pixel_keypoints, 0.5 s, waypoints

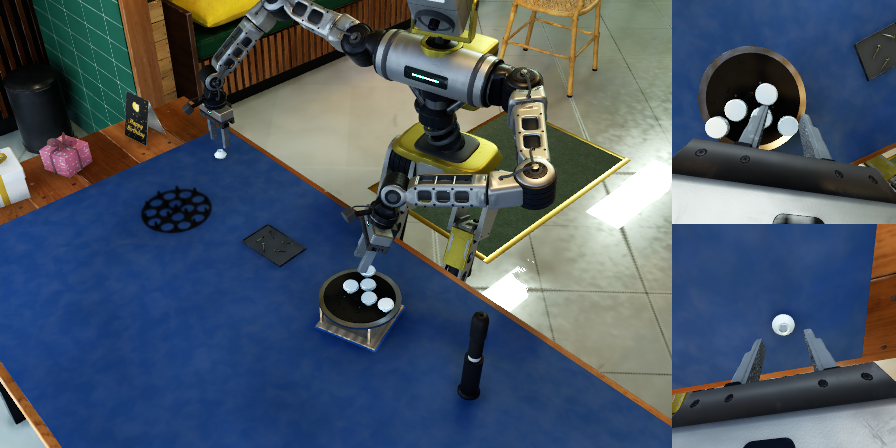R -350 -256 2239, 2 77 64, -67 -46 58, 54. L 59 82 1703, -33 75 58, -11 -64 76, 44. Base. Camera 1280, -1 -77 -64

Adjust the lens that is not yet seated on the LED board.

R379321500 L540512483522546491514573492 B500500500
